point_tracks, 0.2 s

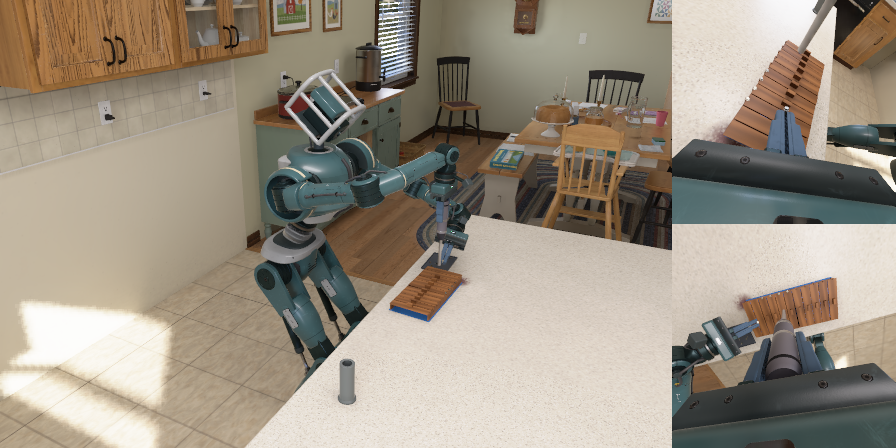R 344 -24 1837, 1 92 39, -54 33 -77, 33. L 380 128 2007, -39 80 -46, -92 -32 22, 2. Base. Camera 985, 0 -92 -39
0: (443.9, 180.2, 1.790)
1: (444.6, 212.9, 1.857)
2: (438.2, 218.1, 1.816)
10: (452.4, 231.7, 2.062)
11: (439.4, 258.1, 2.010)
12: (445.4, 260.1, 2.005)
base: (0.000, 0.000, 0.000)

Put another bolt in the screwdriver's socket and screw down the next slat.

0: (442.4, 178.4, 1.795)
1: (441.2, 212.6, 1.849)
2: (438.7, 214.6, 1.834)
10: (452.4, 240.0, 2.050)
11: (438.8, 261.3, 1.977)
12: (444.5, 262.9, 1.969)
